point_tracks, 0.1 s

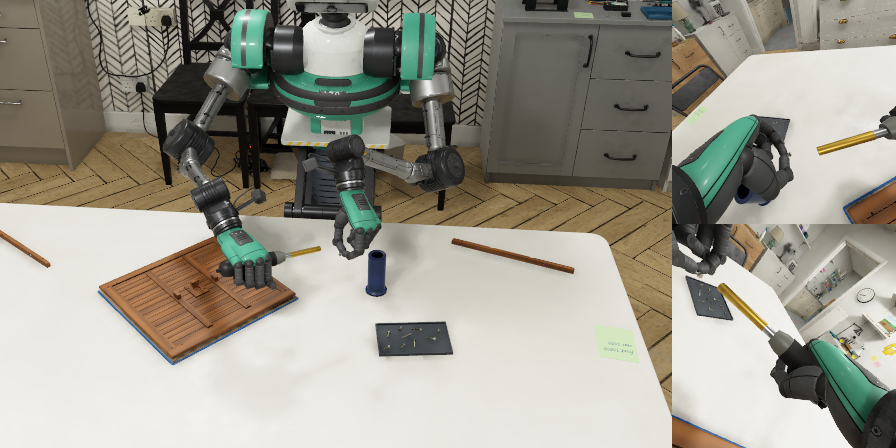R -150 138 1491, 11 96 27, 64 14 -76, 0, tips 36 65 102, 20 36 70, 6 35 71, -9 29 68, -21 28 68. L 16 67 1564, -29 88 38, -61 -47 64, 0, tips 18 -39 106, 20 -52 108, 7 -45 63, -10 -43 57, -22 -42 52. Base. Camera 1027, 0 -85 -53
0: (250.0, 235.3, 1.458)
1: (255.8, 292.4, 1.498)
2: (261.6, 294.6, 1.483)
3: (0.036, 0.065, 0.102)
4: (0.020, 0.036, 0.070)
5: (0.006, 0.035, 0.071)
6: (-0.009, 0.029, 0.068)
7: (-0.021, 0.028, 0.068)
10: (360.3, 203.9, 1.518)
11: (339.9, 253.3, 1.570)
12: (345.9, 258.1, 1.557)
13: (0.018, -0.039, 0.106)
14: (0.020, -0.052, 0.108)
15: (0.007, -0.045, 0.063)
16: (-0.010, -0.043, 0.057)
17: (-0.022, -0.042, 0.052)
base: (0.000, 0.000, 0.000)

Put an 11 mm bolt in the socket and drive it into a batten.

0: (247.1, 236.5, 1.454)
1: (257.8, 295.4, 1.483)
2: (264.2, 296.0, 1.468)
3: (0.034, 0.072, 0.098)
4: (0.019, 0.043, 0.055)
5: (0.006, 0.041, 0.052)
6: (-0.011, 0.040, 0.050)
7: (-0.023, 0.040, 0.046)
10: (353.1, 200.9, 1.528)
11: (331.6, 249.5, 1.579)
12: (337.4, 254.4, 1.567)
13: (0.019, -0.042, 0.104)
14: (0.020, -0.049, 0.106)
15: (0.007, -0.045, 0.064)
16: (-0.010, -0.042, 0.057)
17: (-0.021, -0.042, 0.052)
